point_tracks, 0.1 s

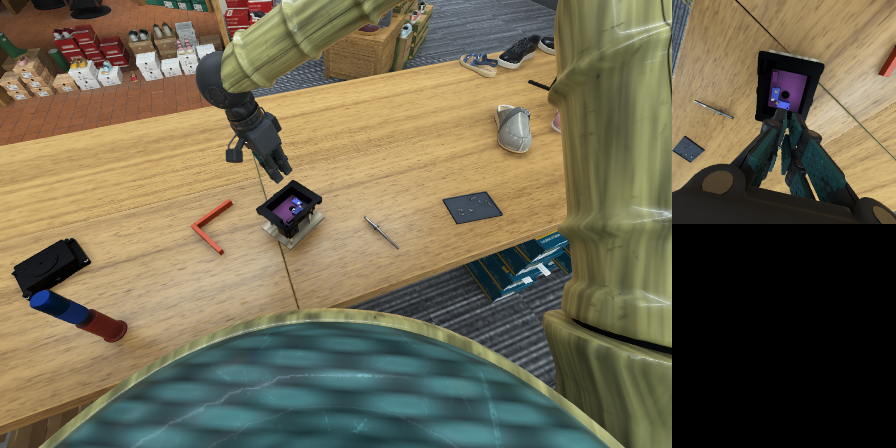R -135 -127 662, 23 48 85, -70 -52 49, 6. Base. Camera 653, 0 -59 -81
0: (254.5, 131.0, 0.561)
1: (281.6, 171.9, 0.656)
2: (274.9, 167.1, 0.669)
base: (0.000, 0.000, 0.000)

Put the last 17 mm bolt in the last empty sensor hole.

0: (255.1, 132.9, 0.565)
1: (281.9, 173.3, 0.660)
2: (275.3, 168.5, 0.673)
